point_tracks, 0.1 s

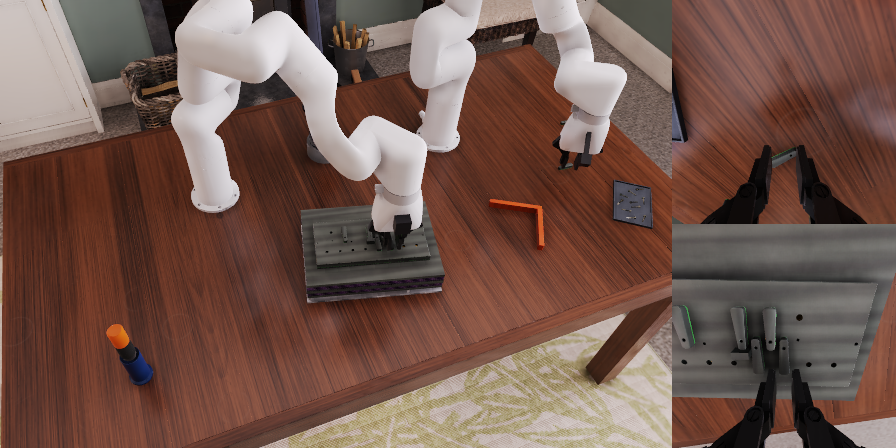R 128 32 1239, -1 64 77, 99 -8 9, 16. L 634 -174 1502, 0 64 77, -98 -16 13, 26. Camera 1861, 1 -64 -77
0: (398.1, 200.9, 1.147)
1: (384.6, 238.0, 1.238)
2: (400.7, 236.7, 1.241)
10: (586.5, 123.8, 1.410)
11: (562.1, 157.1, 1.505)
12: (579.6, 159.6, 1.499)

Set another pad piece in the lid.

10: (587.4, 123.0, 1.418)
11: (563.2, 154.7, 1.517)
12: (580.3, 160.0, 1.504)
